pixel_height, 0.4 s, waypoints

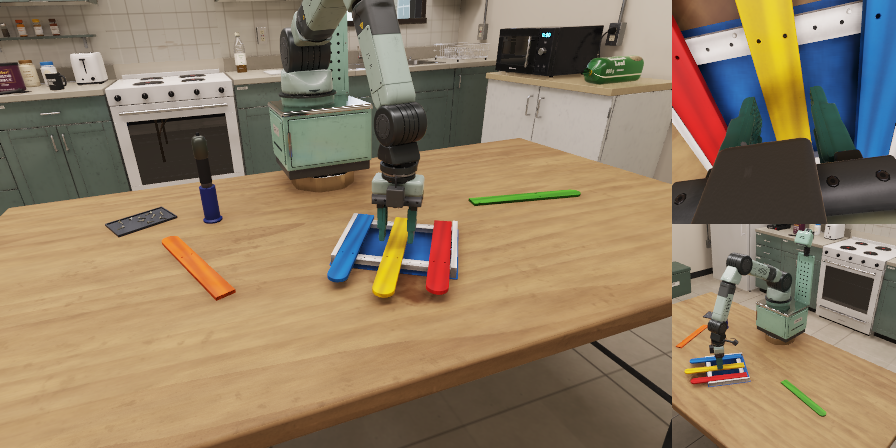R 109 382 742, 0 100 0, -96 0 27, 46. Camera 431, -2 43 90, 100 4 0

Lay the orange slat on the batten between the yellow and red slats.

R384226064501494500506
